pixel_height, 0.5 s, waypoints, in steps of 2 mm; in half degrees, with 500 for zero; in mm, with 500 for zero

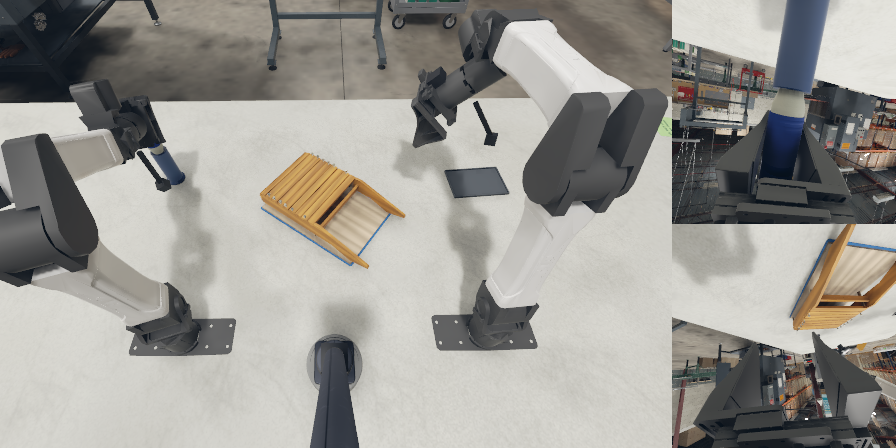R 187 455 540, -62 76 18, -27 1 -96, 70. L -442 493 576, -25 41 87, -96 -1 -27, 37. Camera 1392, 0 84 55, 100 0 0

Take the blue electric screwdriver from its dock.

R419132468 L132107487502500501490
